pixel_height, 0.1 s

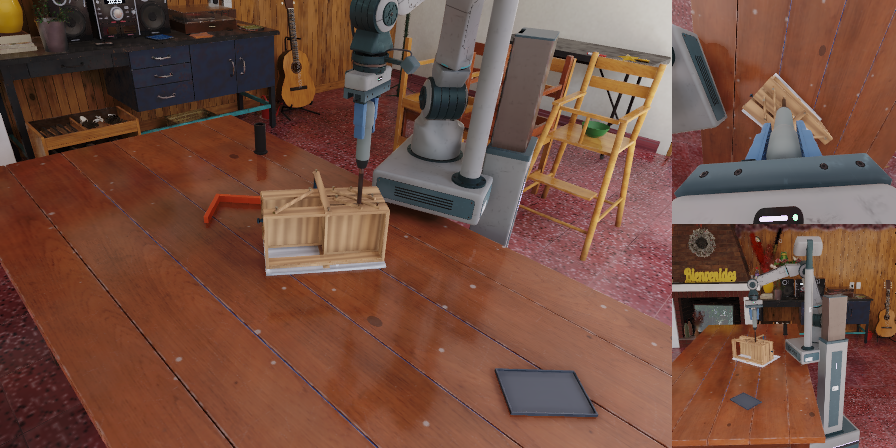R 74 341 939, 0 100 1, -51 1 -86, 35. Base. Camera 679, 2 52 85, 100 -4 0

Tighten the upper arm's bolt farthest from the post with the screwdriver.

R363128338500509500466 B500500500
